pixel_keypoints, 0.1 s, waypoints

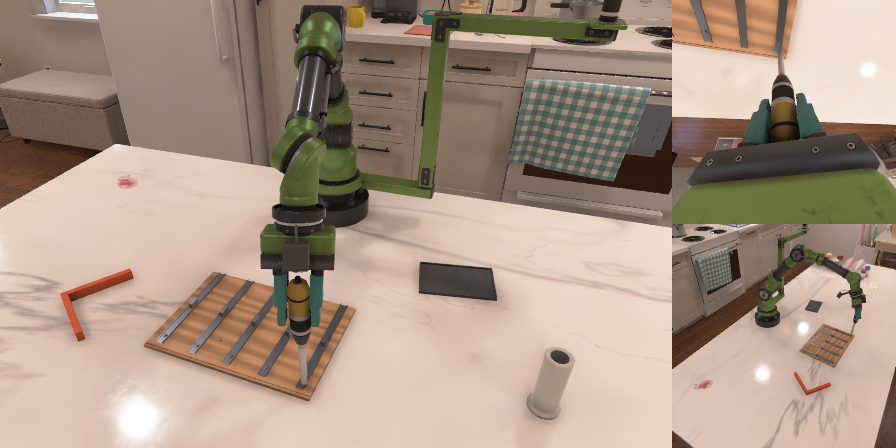R -50 124 671, -1 97 25, 100 2 -2, 35. Camera 632, -1 -84 -54

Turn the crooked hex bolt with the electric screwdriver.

R462510489455637490469638491
